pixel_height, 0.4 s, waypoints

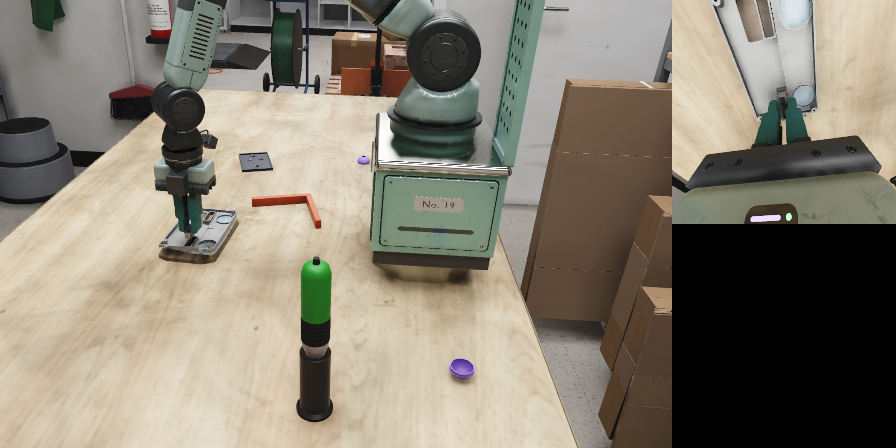R -257 502 920, 0 100 0, 99 0 -14, 12. Camera 563, 1 47 88, 100 -3 0

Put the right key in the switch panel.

R189223060500500500497
